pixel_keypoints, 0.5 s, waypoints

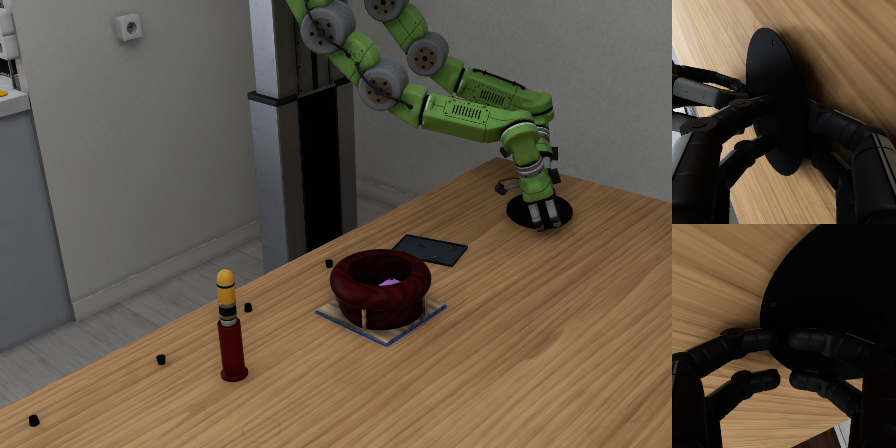R 489 -2 1972, 40 78 49, 14 -58 80, 7, tips 19 -11 130, 18 12 130, -18 12 130, -18 -11 131. L 483 -67 2066, -9 89 -44, 13 45 88, 13, tips 18 14 147, 18 -15 147, -18 -15 146, -18 15 146. Base. Camera 883, -4 -90 -43

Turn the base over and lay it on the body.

R697436501712505499711492502t499499501i500501502m500500500r500499500 L699394501699461498700455503t500489495i500517493m500516494r500484493 B500500500
